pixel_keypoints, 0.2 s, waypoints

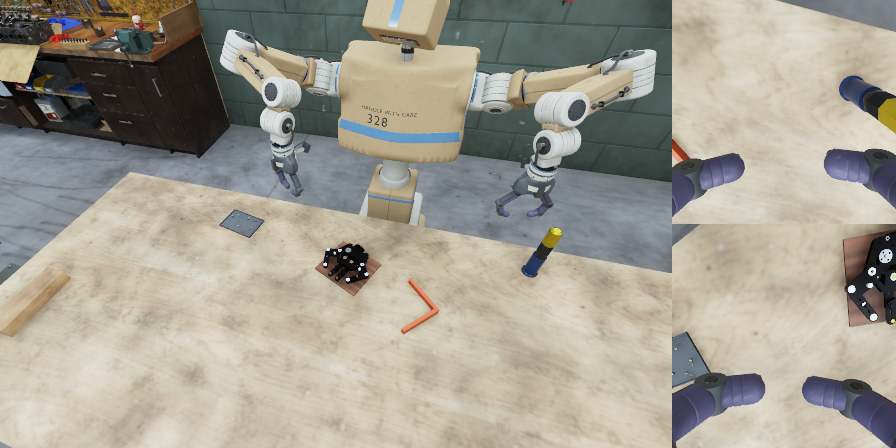R -138 -101 1004, 4 68 74, 61 56 -56, 21, tips 0 -19 130, 0 19 131. L 495 -20 892, 4 68 74, 100 -1 -5, 46, tips 0 32 130, 0 -31 130. Base. Camera 916, -5 -68 -73

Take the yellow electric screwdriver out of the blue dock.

R448401500451443503459456498t500500500i500500500 L696437501693487500665488501t500500500i500500500 B501552500
